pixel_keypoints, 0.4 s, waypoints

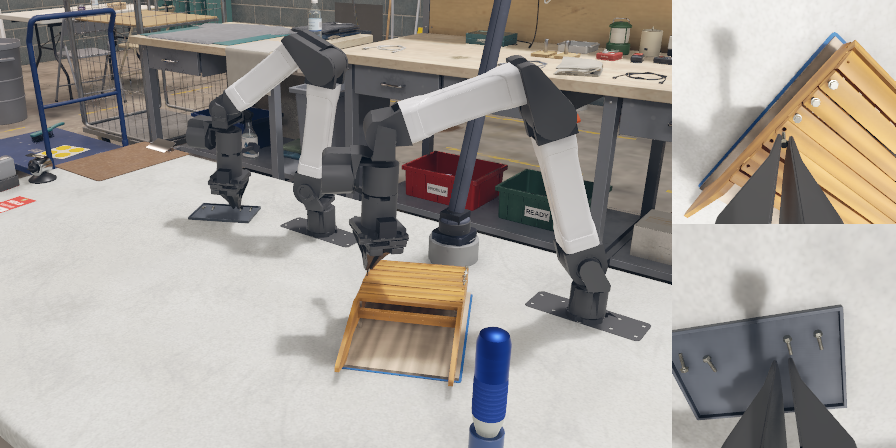R -236 -48 1680, -3 92 40, 98 10 -15, 9. L 55 67 1218, -2 93 37, 97 -8 25, 6. Camera 618, -2 -92 -38

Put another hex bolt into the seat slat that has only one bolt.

R400396502395467502407469502 L534457502536554502525556503
